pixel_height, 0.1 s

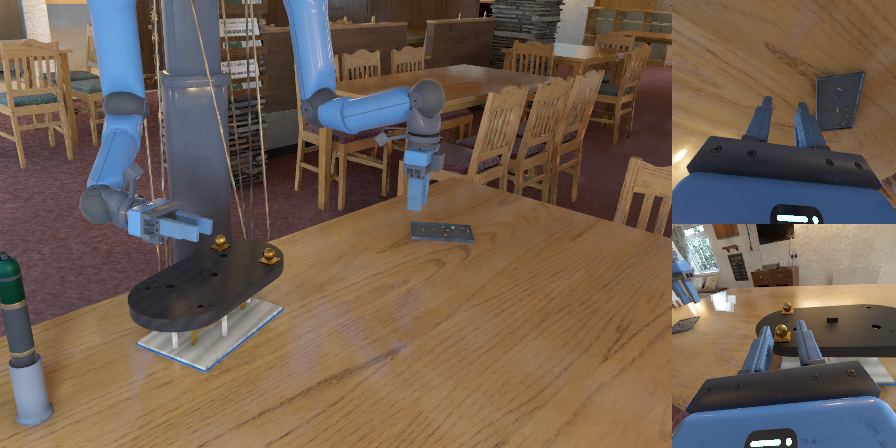R -236 442 1023, 93 5 -37, -36 -8 -93, 34. L 192 455 1241, 0 100 -1, 41 1 91, 34. Base. Camera 573, 1 38 92, 100 -3 0

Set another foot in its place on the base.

R188229134487488517500 L416201118500500500500 B500500500
